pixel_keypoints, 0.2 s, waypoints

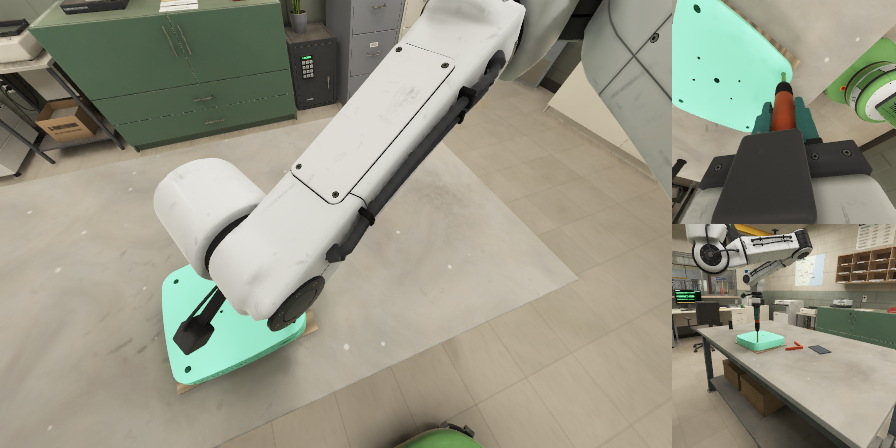R -94 120 373, 0 56 83, 94 29 -19, 30. Base. Head -20 56. Camera 1369, 0 -56 -83

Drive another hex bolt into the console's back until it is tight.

R420564499435605492446612507
